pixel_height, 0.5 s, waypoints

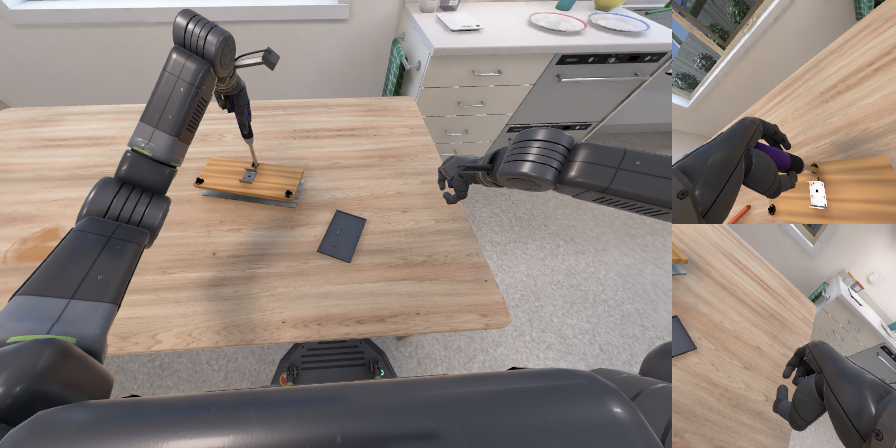R 260 419 351, 0 100 0, -6 0 100, 2, tips 18 34 107, 18 60 108, 7 43 74, -10 40 66, -21 39 60. L -236 357 540, -7 100 -6, 24 -5 -97, 32, tips 14 -23 124, 24 -70 125, 6 -70 125, -10 -41 66, -21 -39 60. Base. Head -3 53. Camera 561, 0 84 54, 100 0 0

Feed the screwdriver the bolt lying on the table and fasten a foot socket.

R443193143500500500501t500500500i499501500m500500499r500500500l500500500 L241123202497500497498t499499500i500500500m500500500r500500500l500500500
